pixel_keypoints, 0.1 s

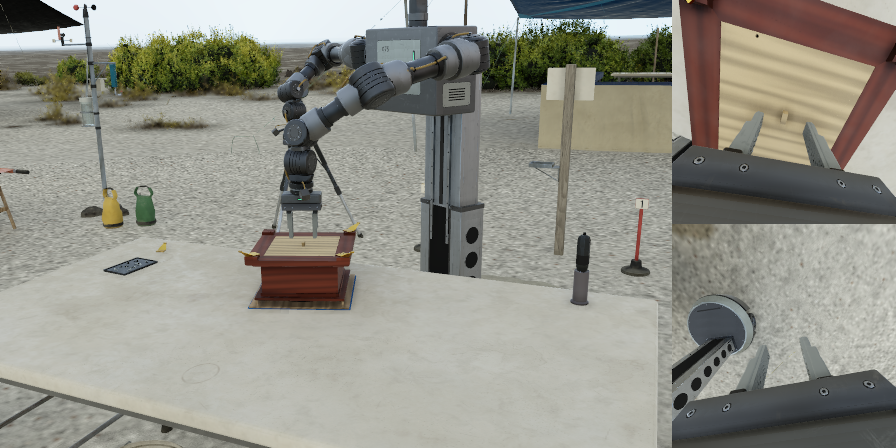R -160 -242 2718, 2 97 26, -64 -18 74, 43. L -94 28 1939, 2 97 26, -100 1 7, 56. Base. Camera 698, -2 -97 -26

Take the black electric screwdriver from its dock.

R459364500 L470434492458496491485494496 B500500500
